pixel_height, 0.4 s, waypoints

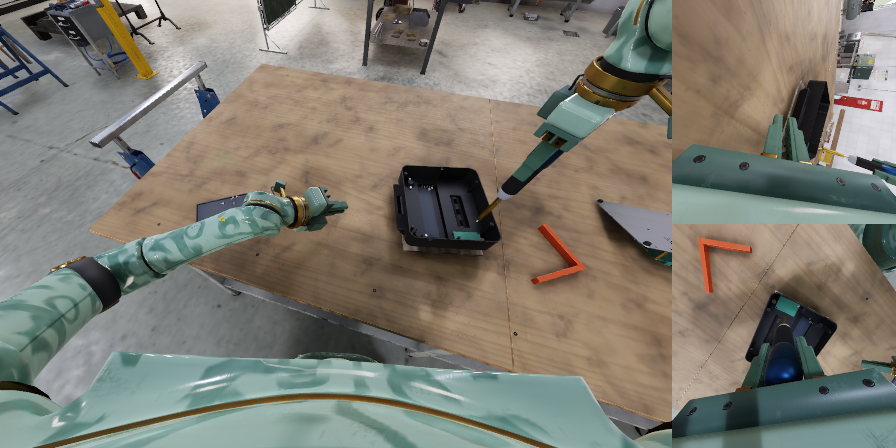R 333 273 286, -1 100 0, -81 -1 -58, 35. L 12 455 335, 73 51 46, 54 -84 8, 7. Base. Head 3 58. Camera 536, 0 85 53, 100 0 0

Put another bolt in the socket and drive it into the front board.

R533178238500500499491 L321203080436454480502 B500500500
